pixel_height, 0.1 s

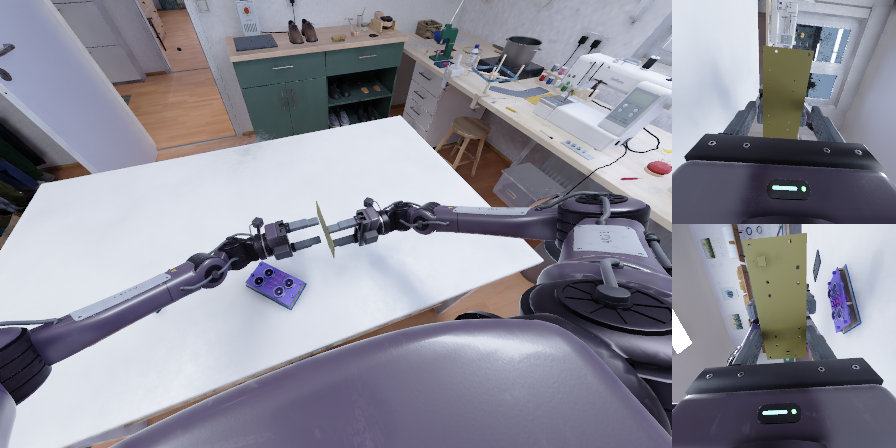R -9 498 324, -95 0 -33, 0 100 0, 63. L -55 497 340, 95 0 32, 0 -100 0, 78. Base. Camera 667, 0 81 59, 100 0 0

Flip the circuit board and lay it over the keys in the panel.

R331236169500500500495 L318229170500500500500 B500500500
